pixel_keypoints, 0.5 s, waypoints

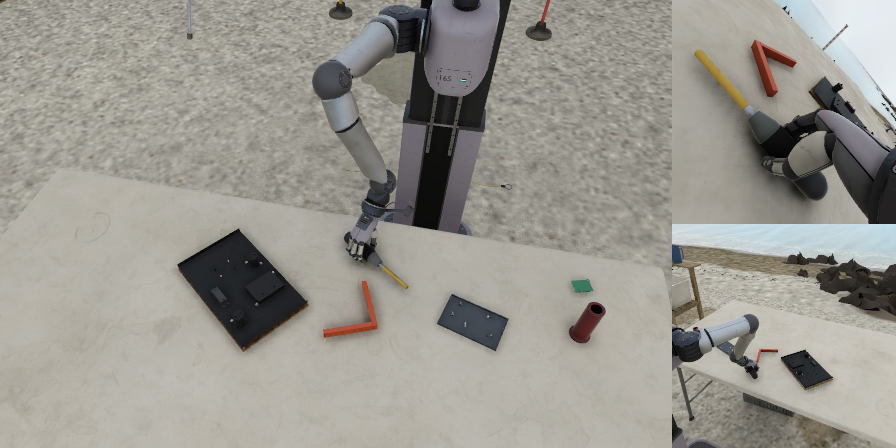R 82 78 1402, 10 71 70, -67 56 -48, 31, tips 15 19 104, 17 64 105, 4 60 105, -11 61 102. Base. Camera 1125, -1 -65 -76

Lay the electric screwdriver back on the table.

R525494500536532502521552498t499494500i500502500m500512501r500506500 B500500500
